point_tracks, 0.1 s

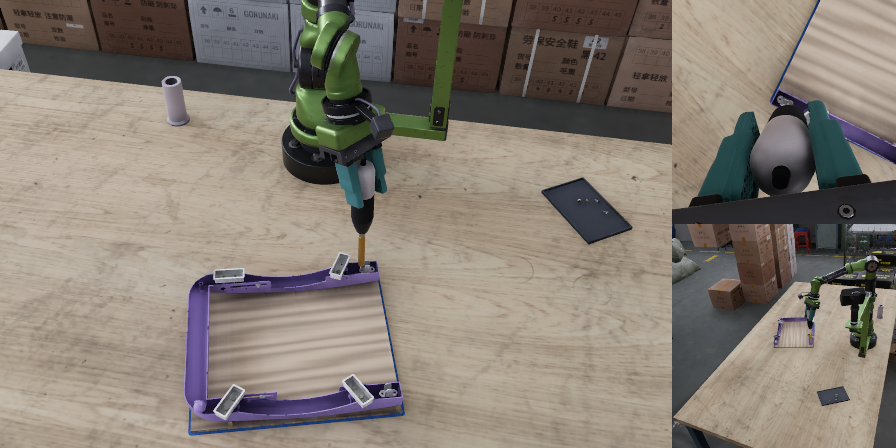R 44 -49 1090, 21 83 52, -74 48 -47, 37. Camera 961, 0 -70 -71
0: (349.1, 116.4, 1.028)
1: (378.8, 181.2, 1.103)
2: (351.0, 198.8, 1.076)

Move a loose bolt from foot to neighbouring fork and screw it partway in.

0: (349.7, 118.0, 1.029)
1: (370.5, 188.3, 1.096)
2: (360.7, 194.5, 1.086)
